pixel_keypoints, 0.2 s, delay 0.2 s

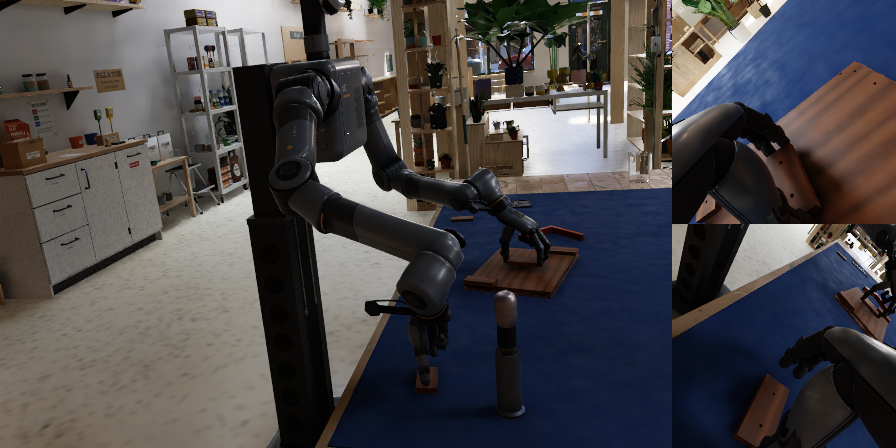R 163 250 1094, 11 96 25, 19 -27 94, 85, tips 16 -4 124, 28 97 125, 6 97 125, -13 41 67. L 487 89 1573, 13 96 24, -84 -2 54, 71, tips 17 -4 124, 28 -91 125, 6 -91 124, -14 -43 56. Base. Camera 576, -11 -96 -25

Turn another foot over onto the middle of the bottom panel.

R583613500587727500590684500t500500500i500500500m500500500r500500500 L681486500671551498700554502t501490501i500504500m500504500r500500500
